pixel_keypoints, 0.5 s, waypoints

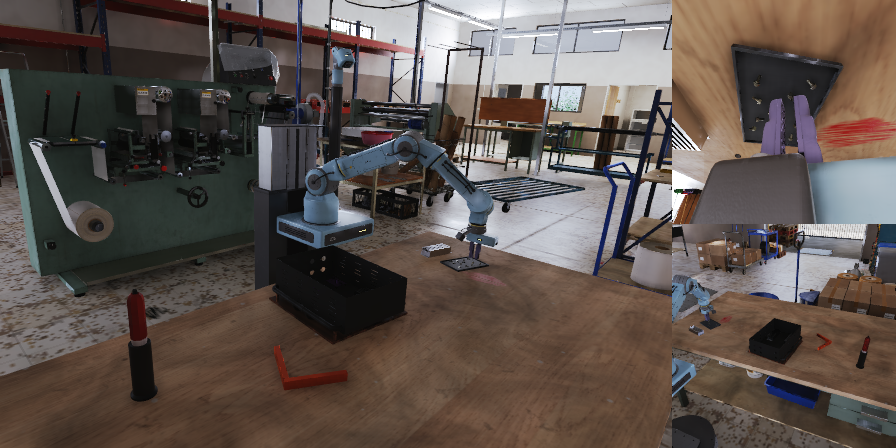R 502 113 1579, -5 96 28, 76 22 -61, 10. Base. Camera 559, 4 -96 -28

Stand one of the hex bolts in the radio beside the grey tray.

R639506503631551503639554503 B500500500
